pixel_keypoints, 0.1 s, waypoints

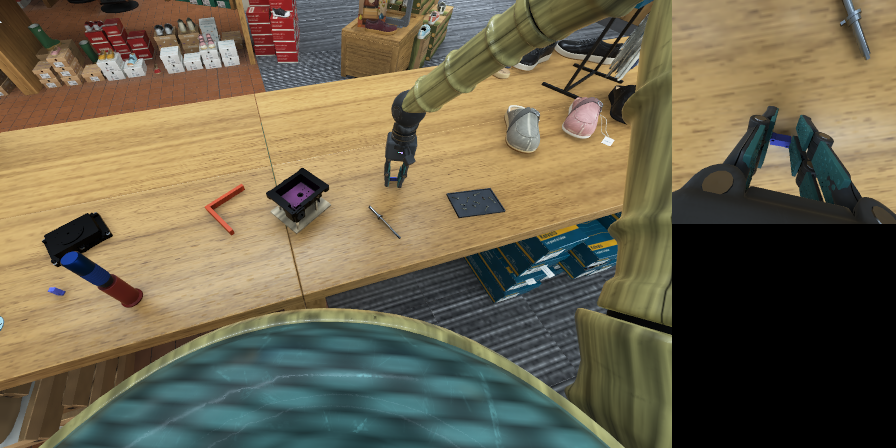R 183 -146 880, 0 62 78, -99 -11 8, 27. Base. Camera 660, 0 -59 -81

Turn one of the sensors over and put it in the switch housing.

R565398483563434505552434500 B500500500
